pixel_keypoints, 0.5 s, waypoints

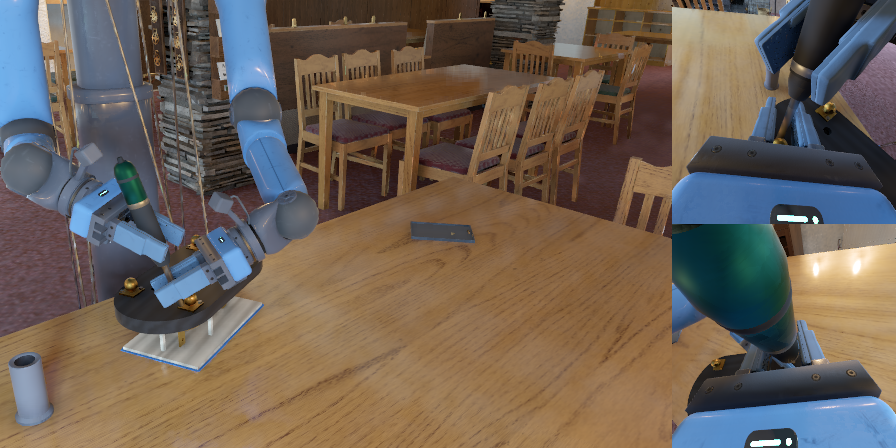R -240 26 863, 88 47 -3, -28 46 -84, 37. L -251 97 888, -84 50 -23, -43 -34 83, 25. Base. Camera 573, 3 -92 -38

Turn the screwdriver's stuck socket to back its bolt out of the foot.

R258467500340513498321540503 L401536498328593490330602513 B500500500
